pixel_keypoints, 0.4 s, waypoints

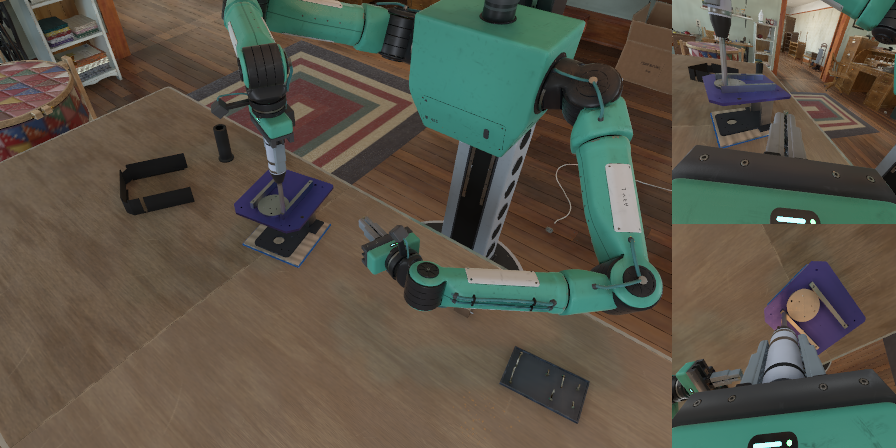R -124 -132 977, 2 70 71, -48 -62 62, 36. L 64 0 1016, -48 -55 68, 88 -35 34, 2. Base. Camera 883, -2 -71 -70

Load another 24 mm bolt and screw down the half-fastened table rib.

R443306469453395474443377468 L560549500532497499525501501 B500501500
